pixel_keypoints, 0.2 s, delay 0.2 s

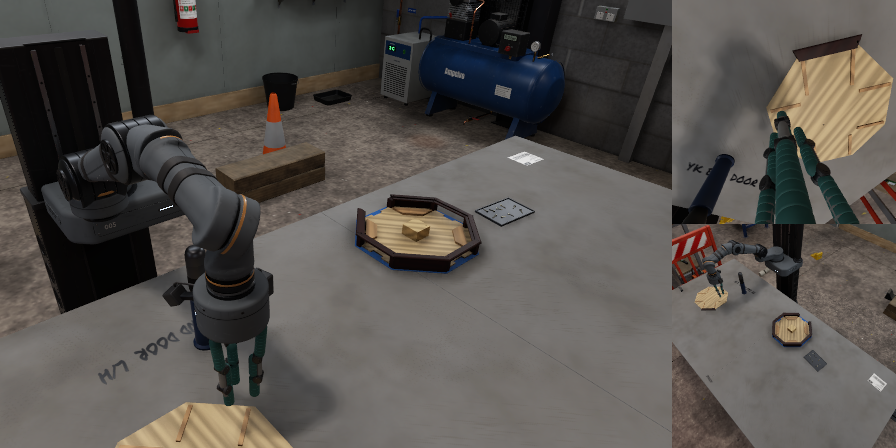R -149 250 784, -4 85 52, 46 48 -74, 31. Base. Camera 715, 4 -85 -52

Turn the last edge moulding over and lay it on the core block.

R401693530400754529411794526 B500500500
